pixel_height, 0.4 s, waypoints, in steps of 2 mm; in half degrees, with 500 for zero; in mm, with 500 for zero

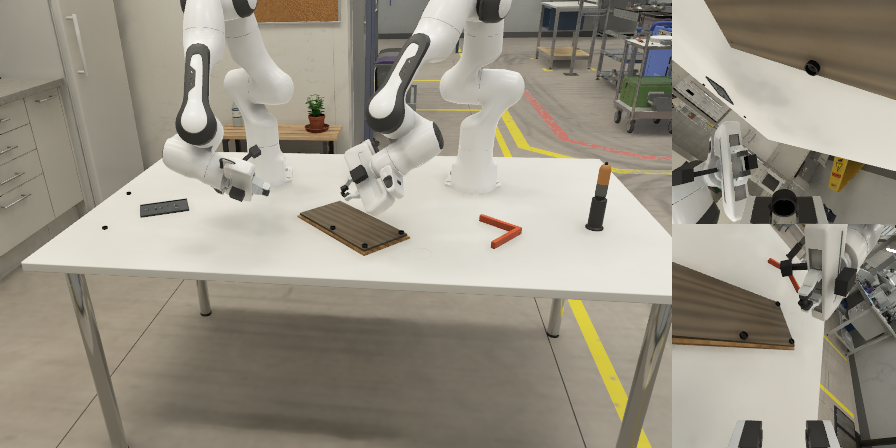R -204 530 1372, 93 36 -13, 16 -67 -73, 27. L 15 537 1359, -82 56 11, 30 58 -76, 15. Camera 1439, -1 42 91, 100 3 0

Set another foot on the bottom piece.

R214196440504499541500 L351191441492501449494
